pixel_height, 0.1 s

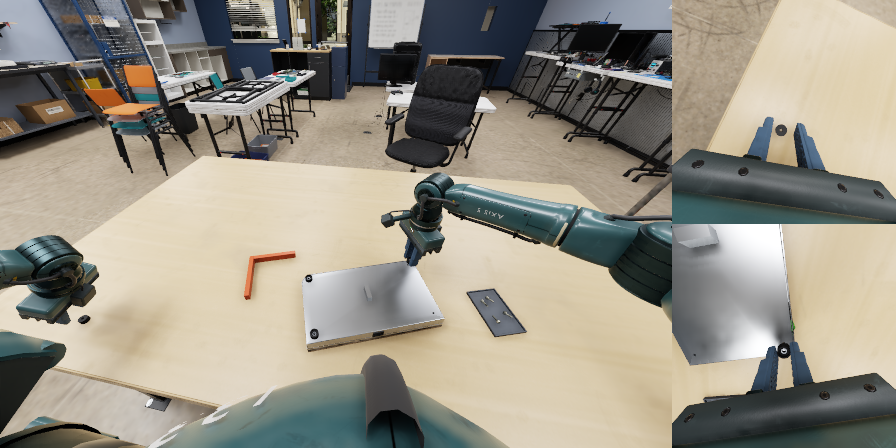R 199 456 389, -1 100 0, -26 0 96, 18. L -595 476 252, -50 87 0, 0 0 100, 30. Base. Head 10 41. Camera 522, 0 66 76, 100 0 0

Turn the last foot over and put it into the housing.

R409259061500500500496 L070310046 E499500
